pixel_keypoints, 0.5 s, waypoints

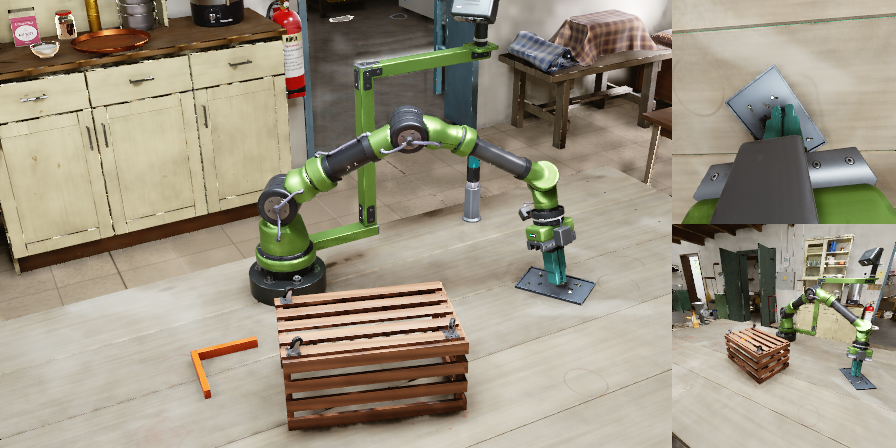R 470 114 1797, 19 96 21, -84 27 -46, 6. Camera 981, -4 -89 -46

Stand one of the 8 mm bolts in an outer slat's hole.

R702493461707578456698579462
